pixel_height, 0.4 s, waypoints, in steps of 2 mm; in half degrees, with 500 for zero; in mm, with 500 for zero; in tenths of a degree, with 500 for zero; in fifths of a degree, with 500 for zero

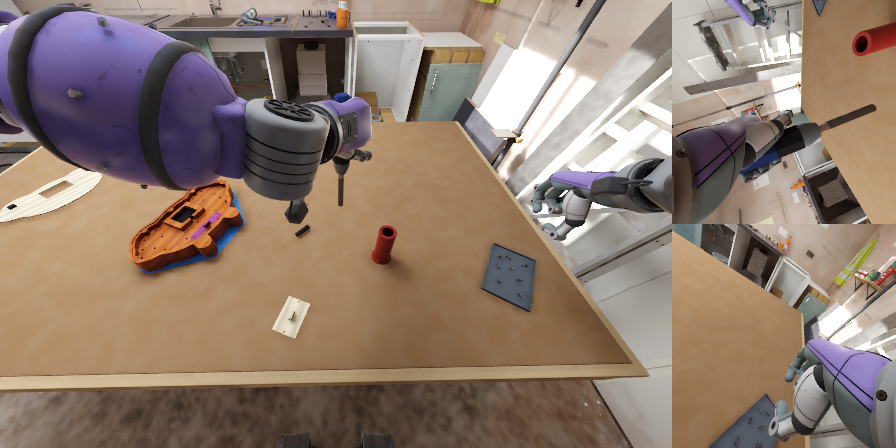R 376 322 277, 0 100 0, 18 0 98, 19, tips 16 22 107, 17 68 108, 6 44 74, -10 40 66. L -9 198 385, -32 34 88, -94 -1 -34, 0, tips 63 -97 79, 22 -47 87, 5 -41 80, -11 -36 71. Base. Head 0 50. Camera 1249, 0 77 64, 100 0 0

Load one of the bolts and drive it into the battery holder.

R546248431500489500486t501512500i501492500m500500500r500500500 L279123527500484501501t501501501i500500497m500499495r500498496 B500500500
